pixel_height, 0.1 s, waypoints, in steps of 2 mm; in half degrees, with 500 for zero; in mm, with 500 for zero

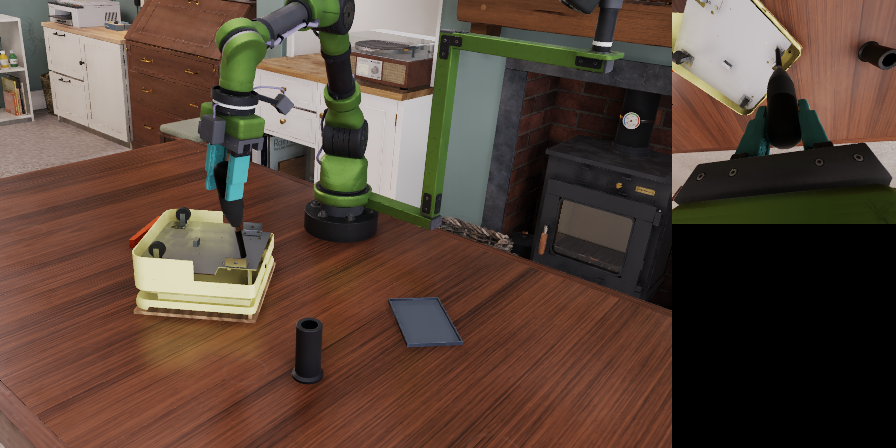R -156 354 942, -13 99 1, 74 10 -66, 37. Camera 1362, 2 40 92, 100 -5 0

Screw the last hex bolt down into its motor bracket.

R224187502500498500490
